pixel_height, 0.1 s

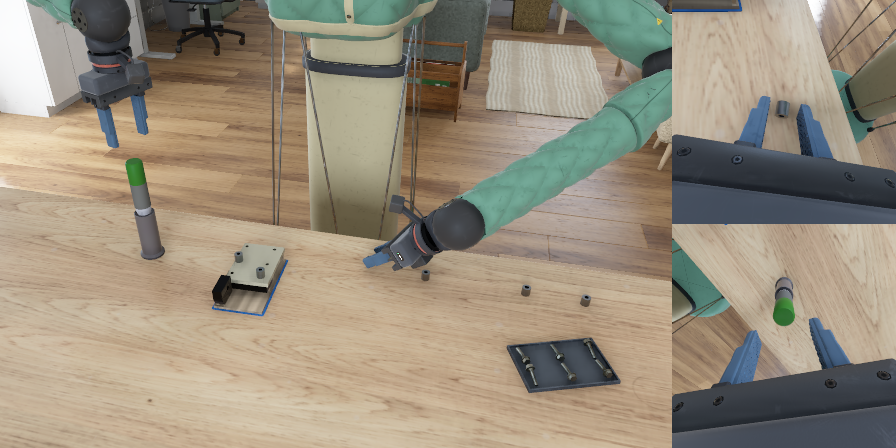R -374 456 978, 0 100 0, -56 0 -83, 56. L 76 698 935, -63 64 43, 56 0 83, 32. Base. Camera 721, 0 55 83, 100 0 0

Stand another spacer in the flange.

R126133265500500500500 L374258017500500500500
